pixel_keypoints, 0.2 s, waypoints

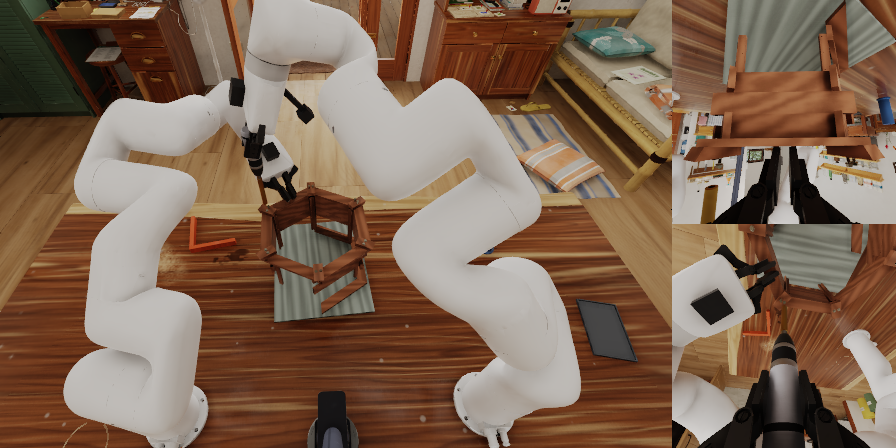R -172 -168 670, -34 67 66, 28 74 -61, 30. L -128 -85 855, 50 87 -1, 81 -46 37, 10. Camera 804, 0 -64 -77

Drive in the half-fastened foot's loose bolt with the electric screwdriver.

R428283490416362481417370507 L428394505456449507444458503
